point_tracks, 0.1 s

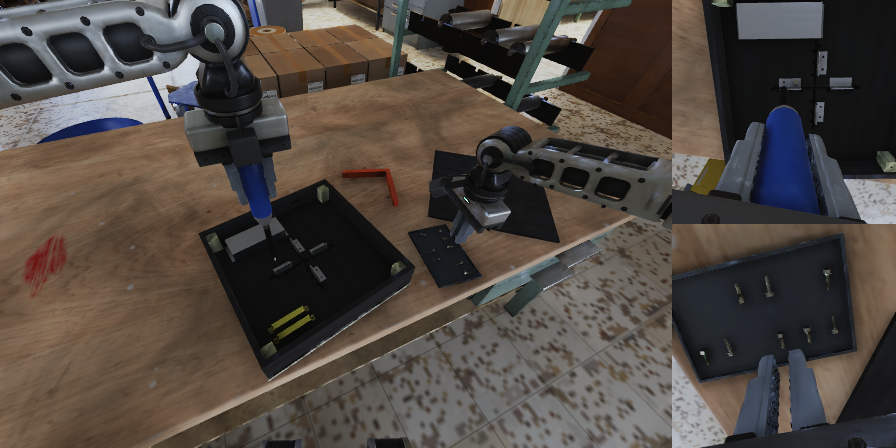R 261 23 598, -1 67 75, -26 -72 64, 10. L -116 -48 413, 0 66 75, 94 -26 23, 31. Base. Head -1 48. Camera 1266, 0 -67 -75
0: (480.1, 191.3, 0.509)
1: (461.7, 239.0, 0.589)
2: (454.2, 228.5, 0.608)
10: (234.1, 111.7, 0.323)
11: (273.0, 186.4, 0.419)
12: (237.8, 194.5, 0.407)
base: (0.000, 0.000, 0.000)
head: (-0.014, 0.842)

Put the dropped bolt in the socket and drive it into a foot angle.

0: (476.6, 197.2, 0.520)
1: (459.8, 243.3, 0.600)
2: (452.4, 233.0, 0.619)
10: (236.2, 120.4, 0.330)
11: (263.8, 194.2, 0.422)
12: (250.0, 197.5, 0.417)
